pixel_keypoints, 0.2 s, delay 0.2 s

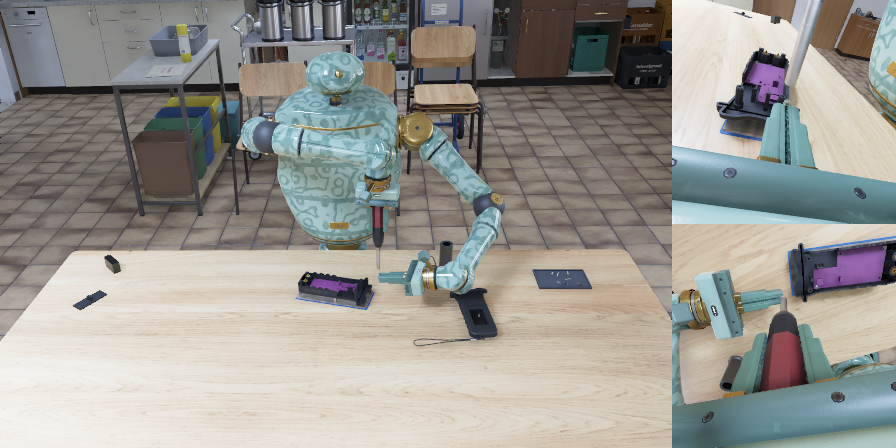R 113 5 1718, 4 86 51, -98 -7 19, 30. L 133 151 1799, -93 3 37, 31 -49 82, 2. Base. Camera 1078, -4 -87 -48

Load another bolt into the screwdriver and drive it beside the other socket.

R541443501545502502538502499 L586578500546576498545581502 B500500500
